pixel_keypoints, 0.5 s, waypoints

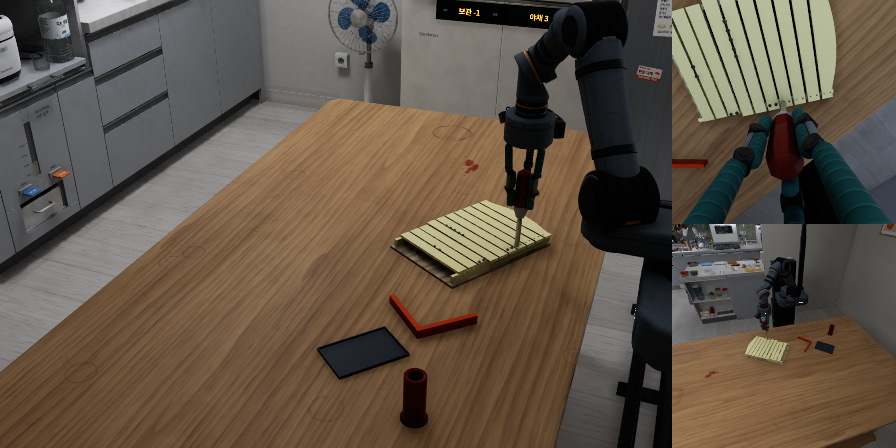R 402 -54 1701, 3 86 50, 43 -46 77, 32. Base. Camera 945, -2 -87 -49

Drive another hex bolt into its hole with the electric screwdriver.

R680379512677461508681451503 B500501500
